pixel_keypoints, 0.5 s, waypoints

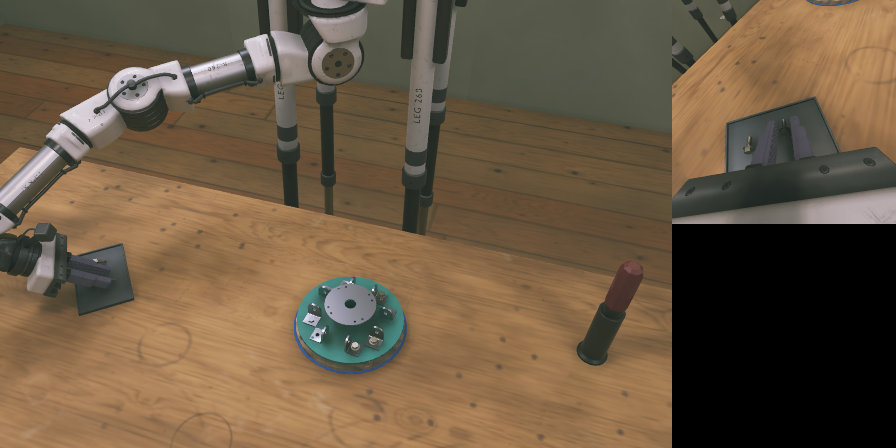R -424 95 1120, 75 29 60, 29 67 -69, 19. Base. Camera 869, -1 -71 -70

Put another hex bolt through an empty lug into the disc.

R197546494266566489267578500 B500500500
